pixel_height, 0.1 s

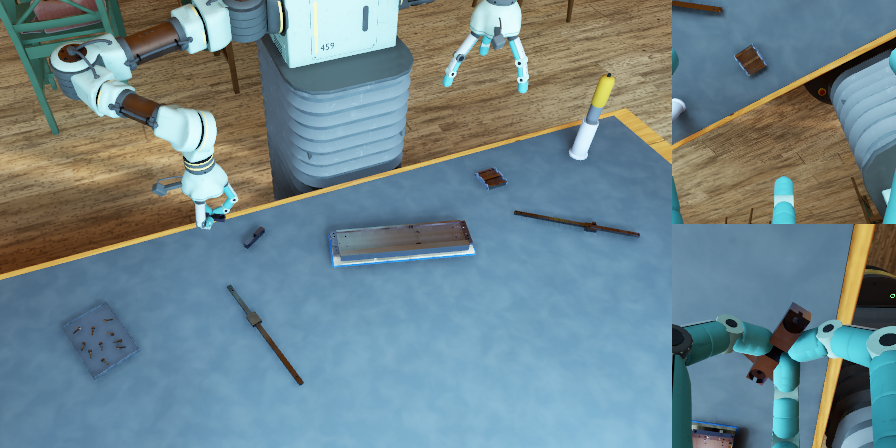R -269 912 866, 0 100 0, 15 0 99, 9, tips 0 -17 132, 9 6 131, -7 6 131. L 293 633 999, 0 100 1, -93 0 -36, 142, tips 0 82 147, 71 -41 147, -71 -41 147. Base. Camera 986, 0 73 68, 100 0 0

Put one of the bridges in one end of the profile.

R212215076500500500491t500504498i499498499m502497498 L485070353500500500500 B481543500
